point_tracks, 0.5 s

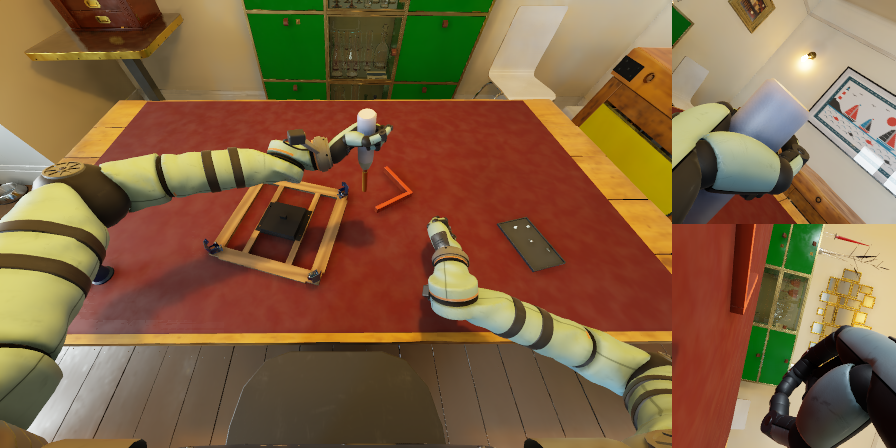R 275 9 547, 68 -20 70, -46 -86 20, 0, tips 15 34 90, 16 44 91, 5 38 53. L 100 -142 396, 88 35 -33, -46 82 -35, 0, tips 30 -54 86, 16 -29 62, 5 -27 61. Base. Head 0 46. Camera 539, 0 -55 -84
0: (428.4, 239.3, 0.463)
1: (449.8, 230.4, 0.545)
2: (445.2, 223.3, 0.549)
3: (0.015, 0.034, 0.090)
4: (0.016, 0.044, 0.091)
5: (0.005, 0.038, 0.053)
10: (332.1, 128.8, 0.436)
11: (389.3, 146.7, 0.392)
12: (393.4, 138.9, 0.400)
13: (0.030, -0.054, 0.086)
14: (0.016, -0.029, 0.062)
15: (0.005, -0.027, 0.061)
base: (0.000, 0.000, 0.000)
head: (-0.002, 0.802)

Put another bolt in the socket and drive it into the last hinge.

0: (388.1, 248.2, 0.479)
1: (413.5, 219.9, 0.547)
2: (406.4, 215.4, 0.552)
3: (0.016, 0.038, 0.088)
4: (0.017, 0.039, 0.088)
5: (0.005, 0.037, 0.053)
10: (351.7, 138.5, 0.416)
11: (409.4, 163.6, 0.363)
12: (415.3, 155.0, 0.368)
13: (0.028, -0.064, 0.079)
14: (0.018, -0.036, 0.041)
15: (0.004, -0.037, 0.048)
head: (-0.004, 0.802)
